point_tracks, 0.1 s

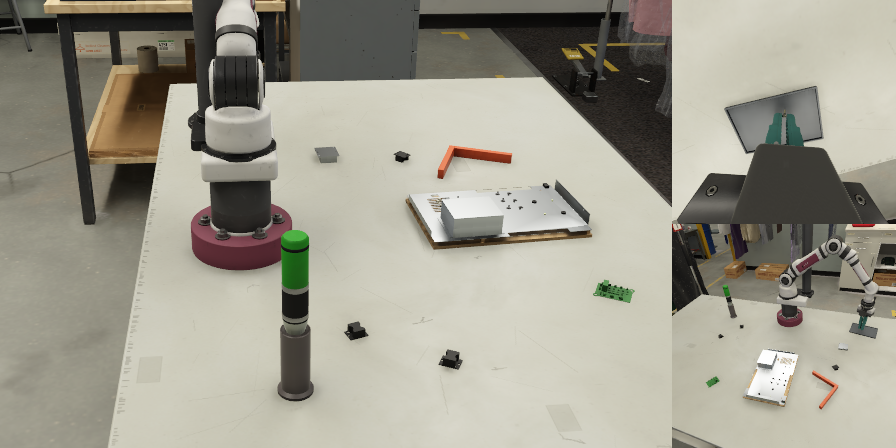R -194 -198 1881, -3 89 46, -37 42 -83, 6. Camera 1496, 2 -88 -47
0: (242.6, 75.9, 1.825)
1: (246.6, 128.1, 1.892)
2: (241.0, 132.2, 1.870)

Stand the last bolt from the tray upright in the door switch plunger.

0: (256.3, 72.7, 1.807)
1: (256.7, 126.1, 1.870)
2: (251.7, 129.4, 1.851)
